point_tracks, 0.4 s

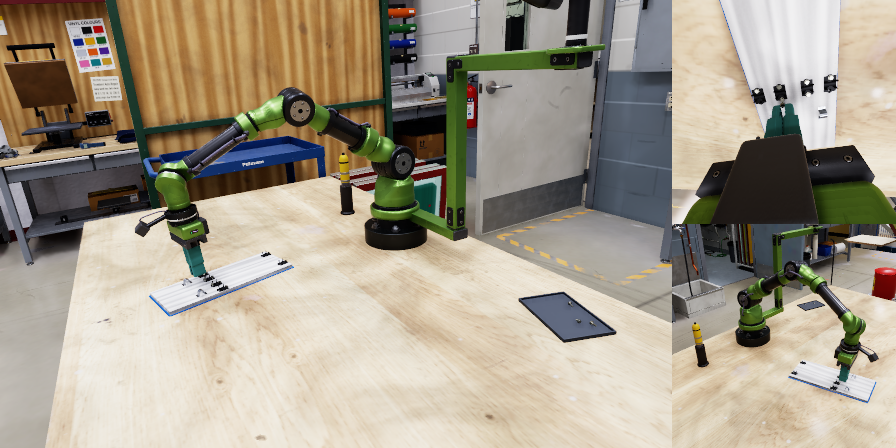R -322 105 1068, 14 92 37, 63 21 -74, 5. Camera 473, -8 -94 -33
0: (182.9, 220.8, 1.023)
1: (194.2, 266.7, 1.078)
2: (198.7, 269.8, 1.059)

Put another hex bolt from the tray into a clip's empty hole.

0: (178.4, 219.4, 1.047)
1: (190.2, 264.7, 1.099)
2: (193.6, 267.1, 1.084)
